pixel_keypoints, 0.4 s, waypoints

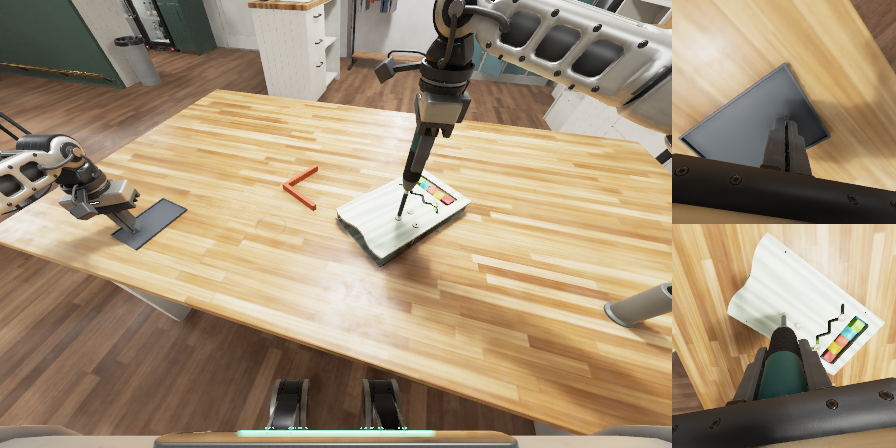R 151 -122 427, -1 64 77, 17 -75 63, 34. L -501 8 566, 0 65 76, -96 22 -18, 2. Base. Head 0 50. Camera 454, 0 -64 -77

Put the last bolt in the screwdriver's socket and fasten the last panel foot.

R600302510579410534578401484 L260449503295505504301503501 B500500500 E500500
